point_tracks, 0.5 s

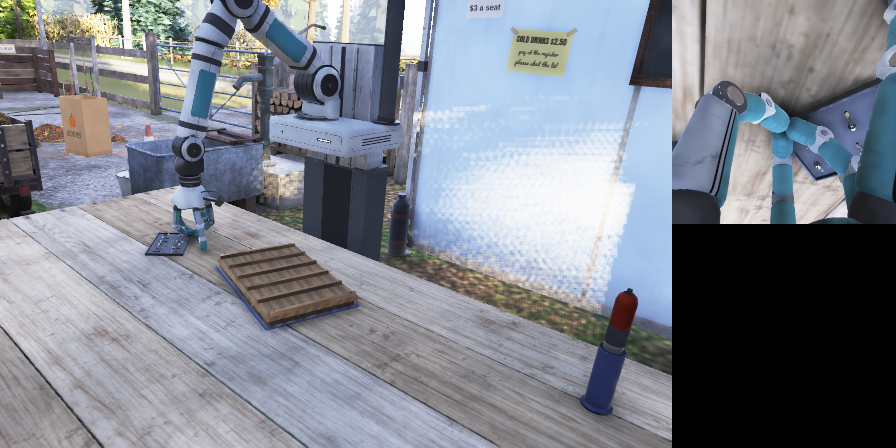R -408 31 1383, -5 94 34, -98 3 -22, 2, tips 0 -7 132, 102 -33 138, 6 7 132, -7 7 133, -102 -33 138. Base. Camera 1293, 5 -94 -34
0: (190.0, 193.7, 1.341)
1: (196.1, 233.9, 1.385)
2: (188.2, 234.1, 1.380)
3: (0.000, -0.007, 0.132)
4: (0.102, -0.033, 0.138)
5: (0.006, 0.007, 0.132)
6: (-0.007, 0.007, 0.133)
7: (-0.102, -0.033, 0.138)
base: (0.000, 0.000, 0.000)

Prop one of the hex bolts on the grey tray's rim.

0: (190.0, 194.0, 1.342)
1: (196.9, 234.1, 1.386)
2: (187.7, 234.4, 1.380)
3: (0.000, -0.009, 0.132)
5: (0.007, 0.008, 0.132)
6: (-0.008, 0.008, 0.132)
